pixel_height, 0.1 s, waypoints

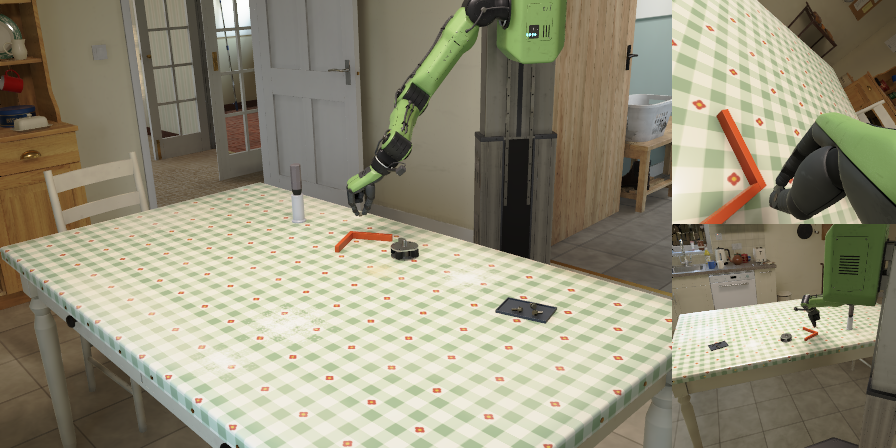R 43 602 1906, -4 98 21, -99 -2 -10, 0, tips 15 36 125, 16 57 126, 6 44 67, -10 41 60. Base. Camera 686, -2 32 95, 100 5 0

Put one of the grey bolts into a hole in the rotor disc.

R364211087500496498500t501507498i501494498m500500500r500500500 B501500501
